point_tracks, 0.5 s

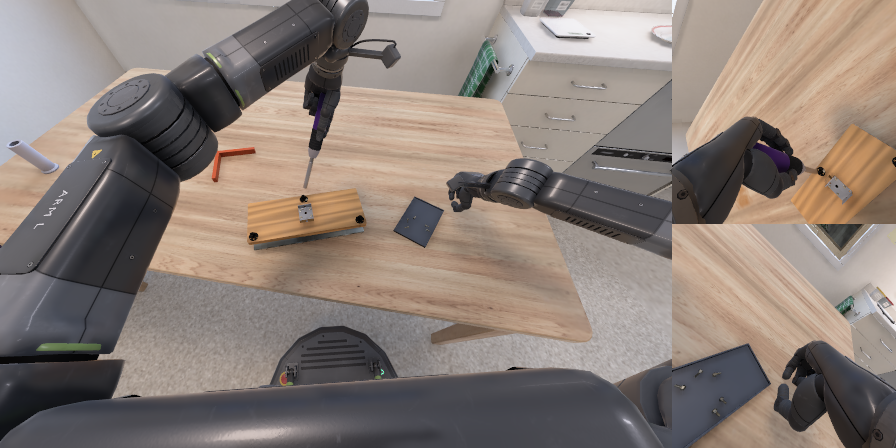R 322 -57 628, -1 53 85, 7 -84 53, 1, tips 17 36 106, 18 59 108, 7 44 74, -10 40 66, -21 39 60. L -36 -215 530, -28 80 53, -1 55 -83, 21, tips 15 -26 124, 24 -60 125, 6 -64 125, -11 -42 57, -22 -42 51. Base. Head -3 53. Camera 557, 0 -53 -85
0: (473.9, 171.0, 0.526)
1: (451.8, 205.4, 0.622)
2: (450.3, 199.5, 0.633)
3: (0.017, 0.036, 0.106)
4: (0.018, 0.059, 0.108)
5: (0.007, 0.044, 0.074)
6: (-0.010, 0.040, 0.066)
7: (-0.021, 0.039, 0.060)
10: (333.7, 72.1, 0.466)
11: (319.0, 133.2, 0.513)
12: (320.2, 129.4, 0.547)
13: (0.015, -0.026, 0.124)
14: (0.024, -0.060, 0.125)
15: (0.006, -0.064, 0.125)
16: (-0.011, -0.042, 0.057)
17: (-0.022, -0.042, 0.051)
base: (0.000, 0.000, 0.000)
head: (-0.059, 0.922)

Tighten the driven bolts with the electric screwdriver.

0: (474.0, 171.1, 0.526)
1: (451.9, 205.5, 0.622)
2: (450.4, 199.5, 0.633)
3: (0.017, 0.035, 0.106)
5: (0.006, 0.044, 0.074)
10: (333.8, 71.8, 0.465)
11: (319.3, 132.3, 0.518)
12: (320.1, 129.9, 0.540)
13: (0.014, -0.048, 0.117)
14: (0.022, -0.049, 0.121)
15: (0.006, -0.054, 0.121)
16: (-0.011, -0.042, 0.056)
17: (-0.021, -0.041, 0.051)
